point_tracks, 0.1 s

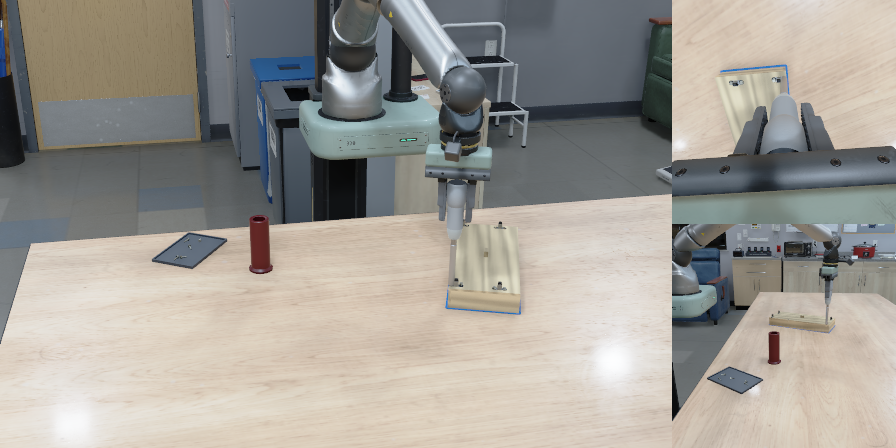R 212 -18 1539, 0 92 40, -98 -7 16, 35. Base. Camera 771, 0 -92 -39
0: (458.3, 148.3, 1.491)
1: (470.1, 213.8, 1.534)
2: (438.9, 211.7, 1.543)
base: (0.000, 0.000, 0.000)

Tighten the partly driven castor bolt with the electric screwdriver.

0: (458.4, 148.4, 1.491)
1: (460.2, 213.1, 1.538)
2: (448.2, 212.3, 1.541)
